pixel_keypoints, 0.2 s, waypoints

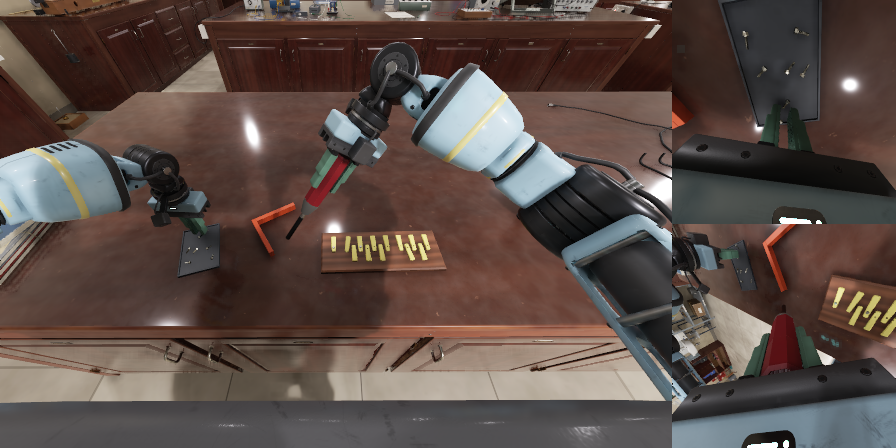R -21 -80 447, -55 69 48, 75 15 65, 33. L -373 14 621, 0 64 76, -100 -4 3, 12. Base. Head 0 50. Camera 511, 0 -64 -77

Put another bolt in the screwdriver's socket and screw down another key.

R525356498484435523492439475 L341460507358508506370509506
